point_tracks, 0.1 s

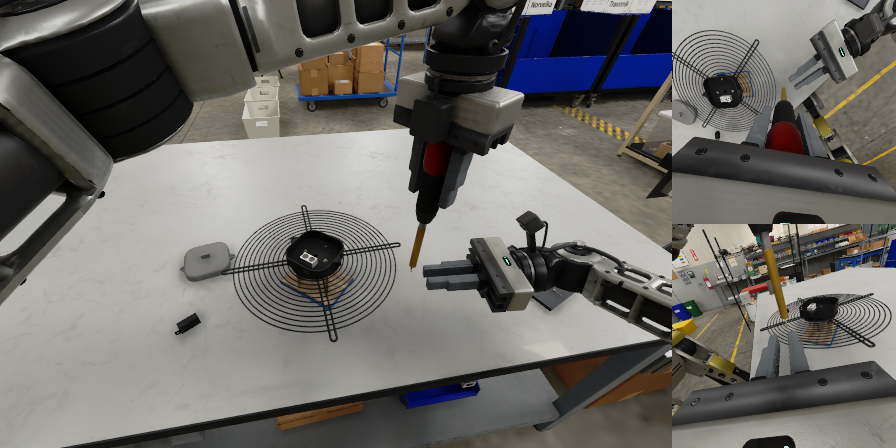R 152 83 458, -99 9 7, 0 -64 77, 14. L 118 -43 360, 1 76 65, 64 50 -59, 35. Base. Head 0 40. Camera 1243, 0 -77 -64
0: (510.8, 270.2, 0.450)
1: (434.6, 284.6, 0.445)
2: (429.1, 267.9, 0.471)
10: (456.4, 84.1, 0.282)
11: (450.1, 197.9, 0.344)
12: (413.3, 179.0, 0.376)
base: (0.000, 0.000, 0.000)
head: (0.000, 0.697)

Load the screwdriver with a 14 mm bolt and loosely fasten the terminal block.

0: (533.1, 261.4, 0.450)
1: (457.6, 283.0, 0.450)
2: (450.1, 268.1, 0.478)
10: (417.5, 72.9, 0.288)
11: (415.0, 185.1, 0.353)
12: (387.5, 170.7, 0.379)
base: (0.000, 0.000, 0.001)
head: (-0.002, 0.697)
